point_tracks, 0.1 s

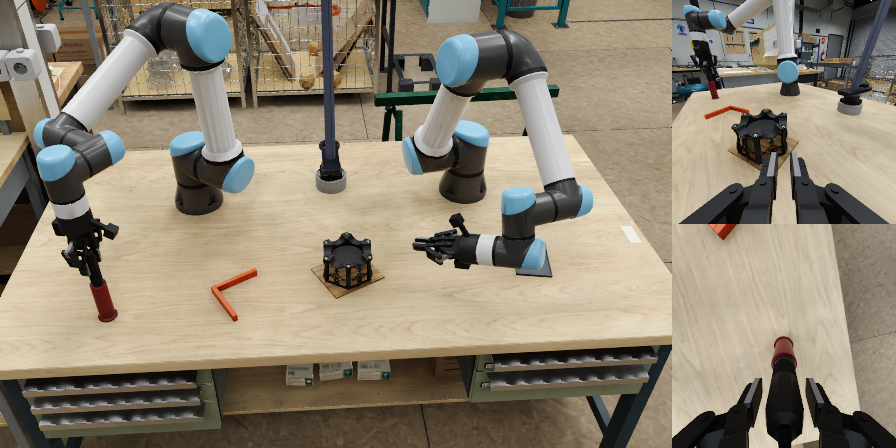R -584 88 1507, 3 80 60, -19 59 -78, 47. L 224 52 1627, -87 -7 49, 45 -53 72, 13. Camera 1168, -1 -79 -61
0: (75.0, 219.4, 1.435)
1: (95.5, 251.1, 1.533)
2: (81.7, 269.1, 1.481)
10: (467.9, 247.7, 1.568)
11: (424.8, 239.8, 1.639)
12: (420.2, 247.0, 1.615)

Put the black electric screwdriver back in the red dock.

0: (73.7, 215.5, 1.428)
1: (94.4, 247.6, 1.526)
2: (80.6, 265.6, 1.474)
10: (468.0, 247.6, 1.568)
11: (424.8, 239.8, 1.639)
12: (420.2, 247.0, 1.615)
